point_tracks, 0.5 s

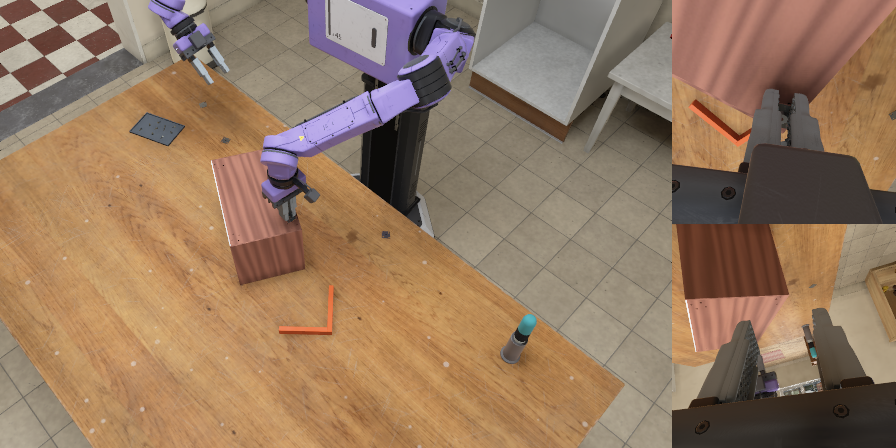R -318 -399 1579, 54 77 34, 71 -63 31, 44. L -119 -29 1439, 0 59 81, 77 -52 37, 10. Base. Camera 2122, 0 -59 -81
0: (187.5, 33.7, 1.538)
1: (206.2, 80.0, 1.569)
2: (224.9, 66.6, 1.589)
10: (282.6, 178.8, 1.342)
11: (291.1, 207.7, 1.445)
12: (281.1, 214.0, 1.433)
base: (0.000, 0.000, 0.000)

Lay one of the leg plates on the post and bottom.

0: (187.4, 33.7, 1.538)
1: (206.1, 80.0, 1.570)
2: (224.8, 66.6, 1.589)
10: (285.4, 186.4, 1.355)
11: (293.4, 214.6, 1.458)
12: (284.0, 220.8, 1.447)
